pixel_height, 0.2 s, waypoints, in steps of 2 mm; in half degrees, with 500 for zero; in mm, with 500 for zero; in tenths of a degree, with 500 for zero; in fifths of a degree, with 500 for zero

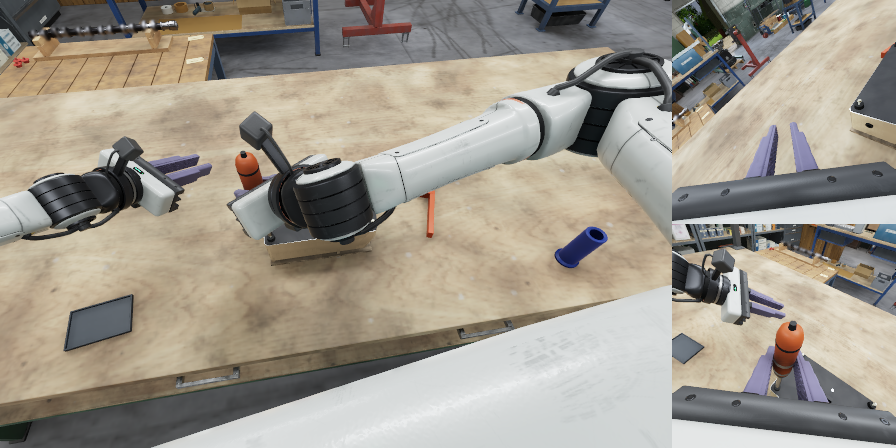R -136 373 333, -52 61 59, 75 -1 66, 32. L -288 447 469, 29 51 81, 81 32 -49, 22. Base. Head -16 55. Camera 1352, 0 82 58, 100 0 0

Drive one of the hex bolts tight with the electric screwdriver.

R253191487499500500468 L198164453 B500500500 E500500
